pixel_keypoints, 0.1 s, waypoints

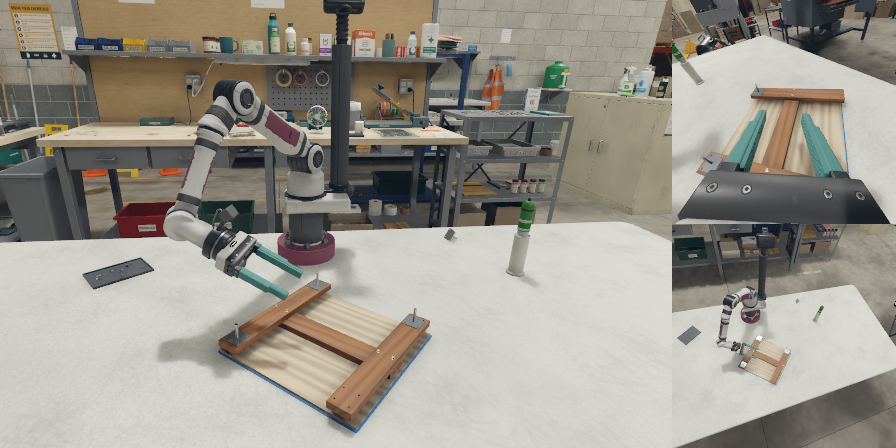R -89 112 766, 88 47 -9, -37 55 -75, 52. Camera 1278, 2 -93 -36

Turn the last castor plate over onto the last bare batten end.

R441517492499536532492578542
